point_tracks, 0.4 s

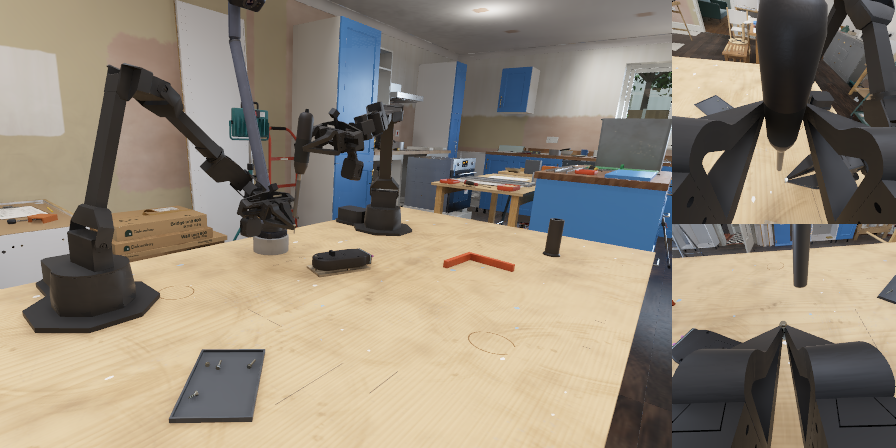R -103 6 891, 68 58 -45, -64 16 -75, 2. L -68 -160 816, -79 38 -49, -60 -31 74, 32. Camera 337, 4 -97 -23
0: (259.0, 196.9, 0.946)
1: (293.3, 224.8, 0.900)
2: (286.4, 226.3, 0.883)
10: (346.9, 131.6, 0.874)
11: (296.2, 144.6, 0.835)
12: (309.6, 148.7, 0.797)

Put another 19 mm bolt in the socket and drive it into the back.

0: (263.2, 199.0, 0.937)
1: (297.8, 227.1, 0.890)
2: (291.5, 228.6, 0.875)
10: (346.9, 131.7, 0.874)
11: (297.4, 145.1, 0.831)
12: (308.3, 148.4, 0.800)
